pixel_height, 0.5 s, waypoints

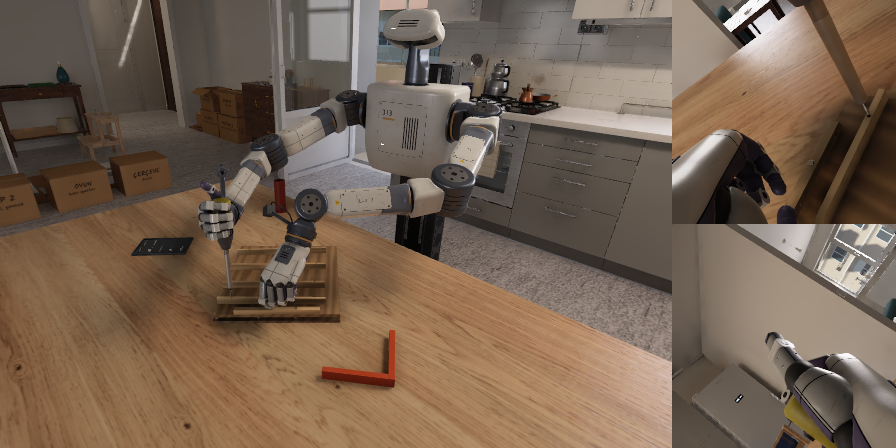R -183 306 695, 77 -25 -58, -63 -22 -74, 0, tips 68 94 79, 22 53 91, 5 45 86, -11 42 81, -29 47 76. L -116 522 693, 0 100 0, 51 0 86, 3, tips 18 -34 107, 18 -60 108, 6 -44 74, -10 -40 66, -21 -39 59. Base. Camera 564, 1 43 90, 100 -1 0

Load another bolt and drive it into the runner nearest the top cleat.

R238207266500500500500t497501502i500498495m500499493r500500494l500500499 L278302042500500500501t500500500i501500500m500501500r500500500l500500500 B500500500
